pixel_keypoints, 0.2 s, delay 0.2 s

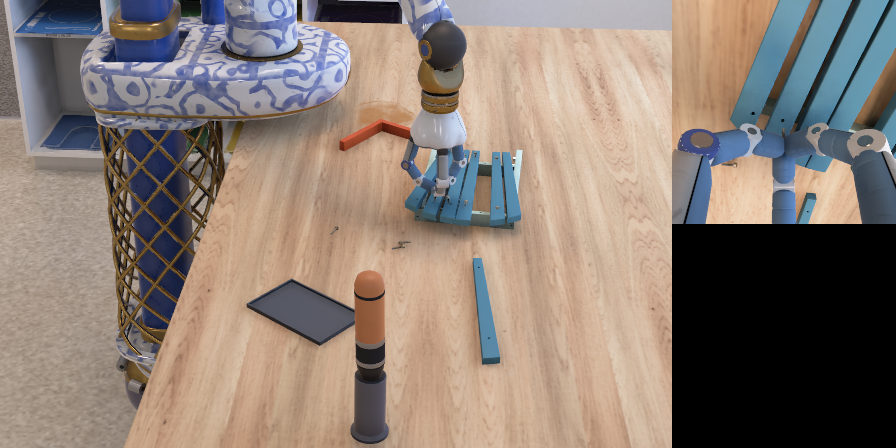R 165 -55 1849, 0 88 48, 92 19 -35, 0, tips 0 -8 133, 7 4 133, -7 4 133. Base. Camera 903, 0 -88 -48

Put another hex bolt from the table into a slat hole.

R599350506591449504603452504t500506496i493496495m509495492
